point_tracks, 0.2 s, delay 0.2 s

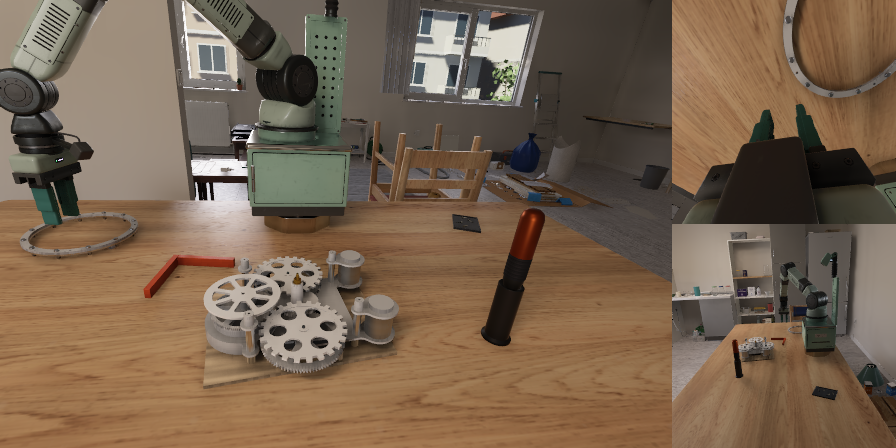R -535 -20 664, -5 92 40, 5 -40 92, 34. Camera 1158, 6 -92 -40
0: (42.8, 151.3, 0.616)
1: (49.3, 218.1, 0.639)
2: (71.1, 207.9, 0.689)

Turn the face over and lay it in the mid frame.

0: (21.5, 170.1, 0.655)
1: (27.5, 232.4, 0.678)
2: (50.7, 221.8, 0.728)
